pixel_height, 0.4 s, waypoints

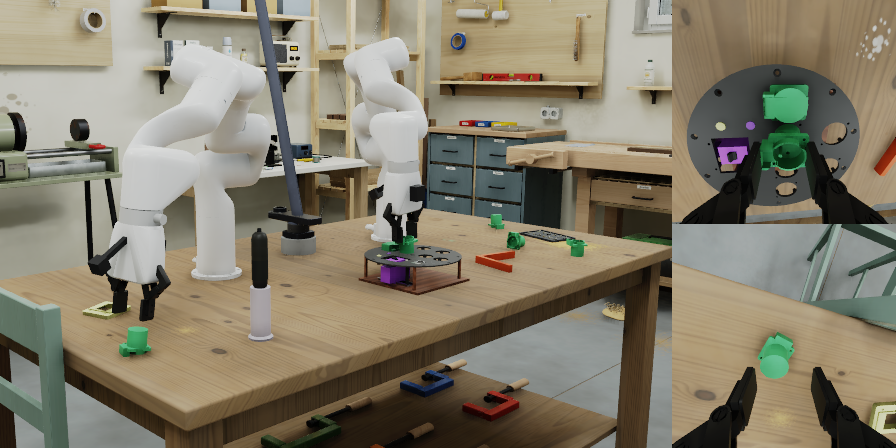R -365 409 1404, -11 99 -6, -87 -6 49, 58. L 170 377 1952, 5 100 6, 71 -7 70, 46. Camera 498, 0 18 98, 100 0 0

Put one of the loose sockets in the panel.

R133304088 L404231116495501505491
